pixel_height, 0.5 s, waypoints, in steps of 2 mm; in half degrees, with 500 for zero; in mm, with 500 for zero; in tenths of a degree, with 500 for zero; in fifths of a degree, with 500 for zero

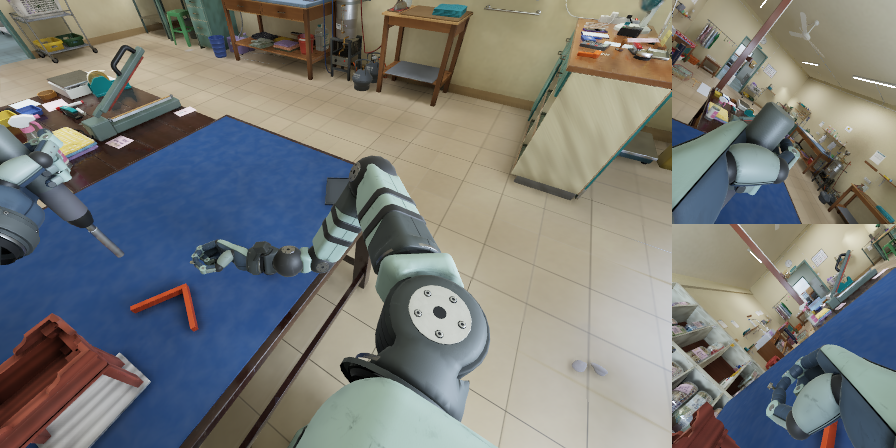R -303 483 314, -80 -7 -60, -60 1 80, 0, tips 15 33 90, 16 44 92, 6 37 56, -8 35 50. L -325 183 297, 51 -6 86, 86 3 -51, 0, tips 29 -55 85, 17 -33 56, 5 -32 55, -8 -30 50. Base. Head -57 48. Camera 1416, 0 74 67, 100 0 0

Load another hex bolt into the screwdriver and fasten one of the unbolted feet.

R153293464484506516500t500502499i500498499m500500500r500500500 L074143616500500500500t499499500i500494492m500493493r499491495 B500500500
